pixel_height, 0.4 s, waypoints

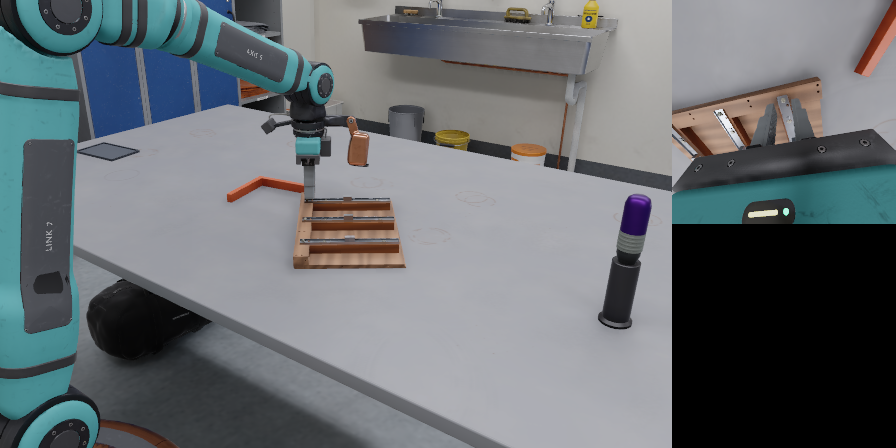R -58 475 1243, -1 100 -2, 1 2 100, 22. Base. Camera 526, 0 41 91, 100 1 0

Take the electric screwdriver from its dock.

R310176081
